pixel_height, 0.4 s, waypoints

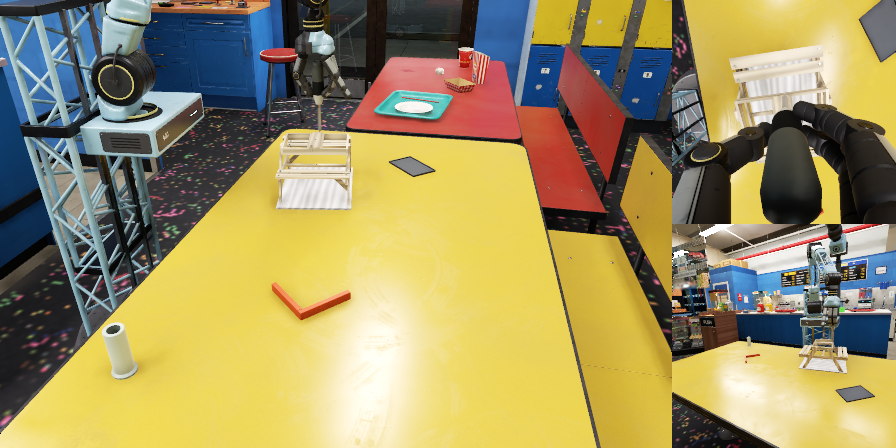R -64 425 1583, 2 100 0, 97 -2 -23, 24, tips 0 -22 175, 30 18 177, 0 25 177, -30 105 172. Base. Camera 729, 0 49 87, 100 1 0

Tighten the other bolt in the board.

R316089305500499500486t500523491i500482492m500478491r500502498 B500500500
